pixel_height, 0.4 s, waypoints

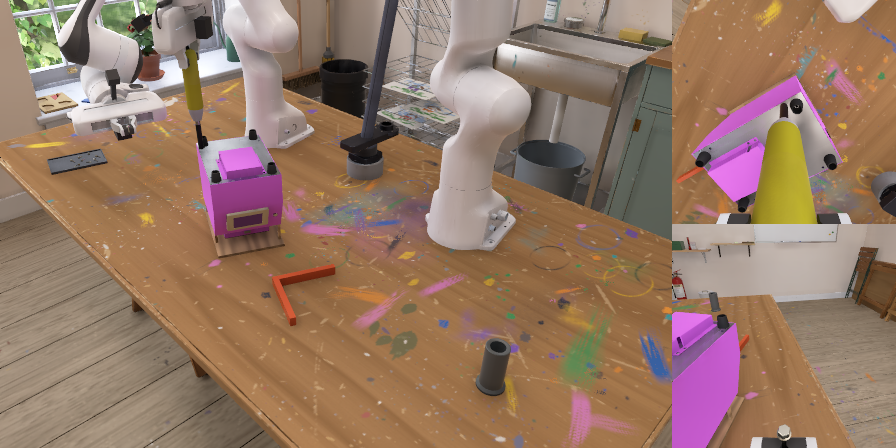R -454 504 1173, 51 16 -85, -86 0 -52, 2. L -299 348 1171, 1 100 0, 21 0 98, 34. Camera 735, 0 54 84, 100 0 0

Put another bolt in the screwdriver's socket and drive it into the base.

R132139224500500500502 L187049404500500500466
